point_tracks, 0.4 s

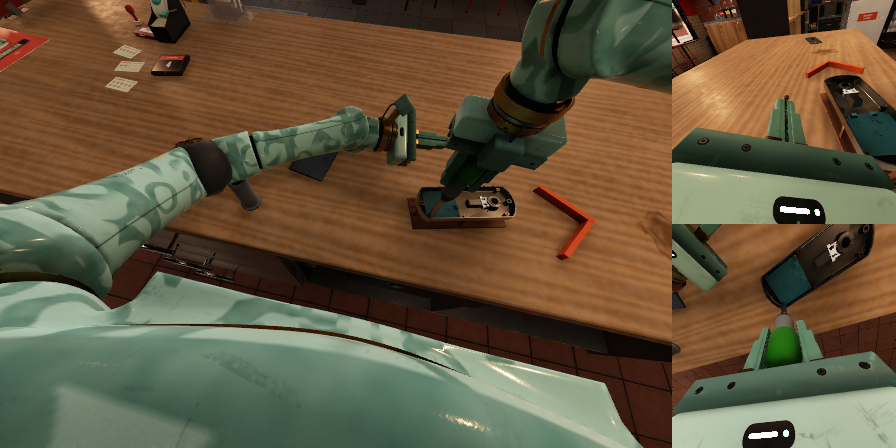R 202 -72 362, -1 42 91, 95 30 -13, 35. L 235 -184 505, 98 4 19, -3 100 -7, 2. Base. Camera 480, 0 -41 -91
0: (514.1, 115.0, 0.253)
1: (442.8, 174.1, 0.366)
2: (477.3, 183.3, 0.359)
10: (389.7, 135.4, 0.482)
11: (439.5, 146.1, 0.504)
12: (439.4, 136.8, 0.506)
base: (0.000, 0.000, 0.000)

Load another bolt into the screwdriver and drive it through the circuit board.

0: (519.6, 107.7, 0.246)
1: (448.2, 171.1, 0.358)
2: (477.1, 178.7, 0.352)
10: (389.7, 135.5, 0.482)
11: (439.4, 145.9, 0.504)
12: (439.4, 137.3, 0.505)
